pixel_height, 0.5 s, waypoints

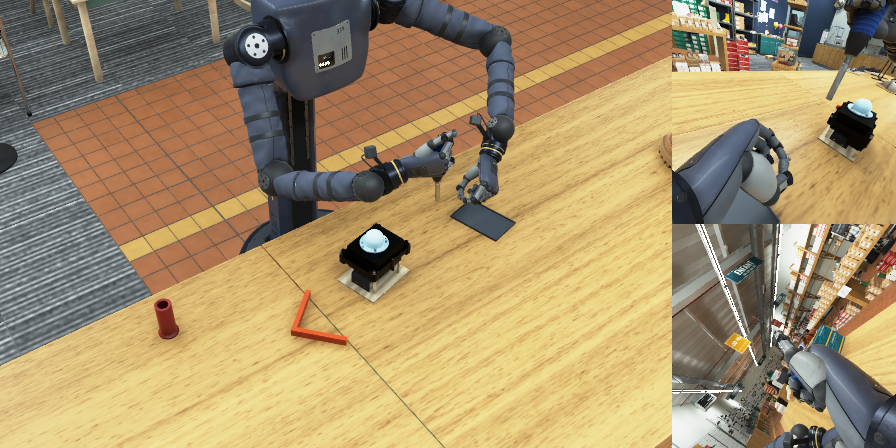R 249 1044 1466, 52 -31 80, 81 -12 -57, 0, tips 68 94 79, 22 37 75, 5 29 65, -11 28 64, -28 40 74. L 311 1312 1539, -69 68 -24, -30 3 95, 0, tips 18 -41 106, 19 -54 108, 7 -44 66, -10 -42 59, -22 -41 53. Base. Camera 1415, 0 67 74, 100 1 0

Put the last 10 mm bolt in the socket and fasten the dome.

R453131362502501499500t496502501i500500496m500502495r500502496l500500497 L454204111491488541500t500497498i500502499m500500500r500501500l500500500 B500500500
